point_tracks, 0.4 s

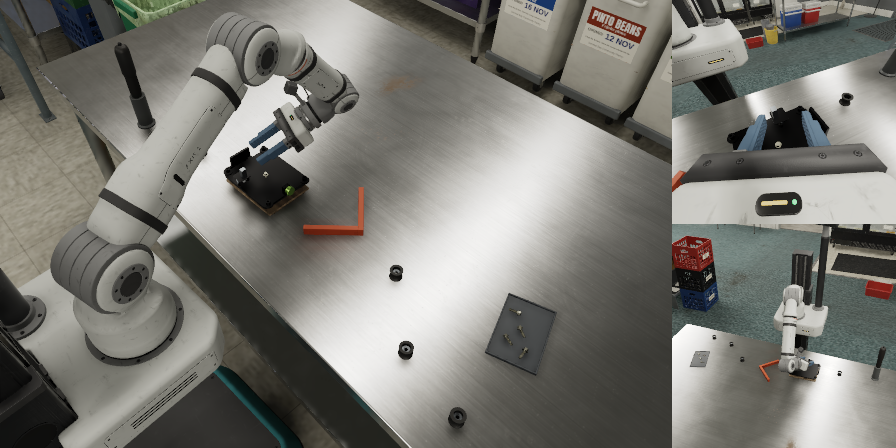R -176 -167 1241, -82 55 13, -38 -70 61, 51. Base. Camera 923, -1 -66 -75
0: (300.9, 119.6, 1.226)
1: (262.5, 159.7, 1.219)
2: (253.5, 140.5, 1.262)
base: (0.000, 0.000, 0.000)

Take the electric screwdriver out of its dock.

0: (260.3, 79.4, 1.214)
1: (236.0, 130.4, 1.218)
2: (219.9, 112.5, 1.256)
